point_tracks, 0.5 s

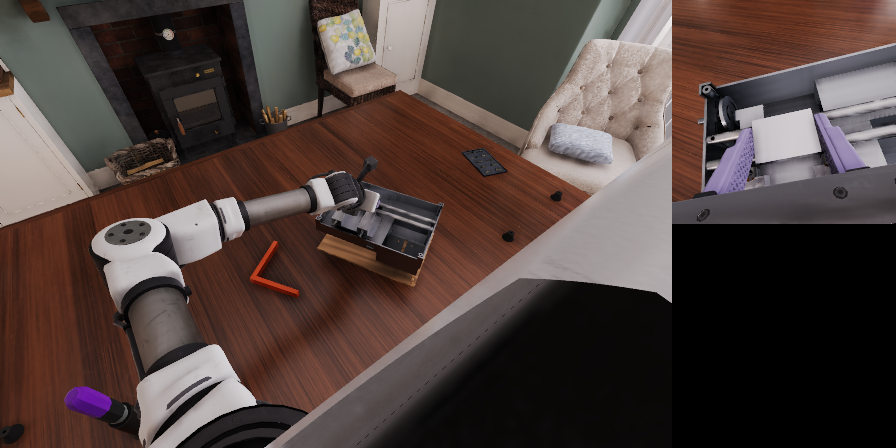R 77 -66 842, 31 0 95, 89 33 -30, 59. Base. Head -35 48. Camera 705, 0 -67 -74
0: (351.7, 194.8, 0.728)
1: (350.1, 194.2, 0.853)
2: (377.1, 203.3, 0.830)
base: (0.000, 0.000, 0.000)
head: (-0.612, 0.839)

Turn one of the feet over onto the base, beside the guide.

0: (351.2, 194.1, 0.728)
1: (347.5, 193.3, 0.856)
2: (379.6, 203.8, 0.827)
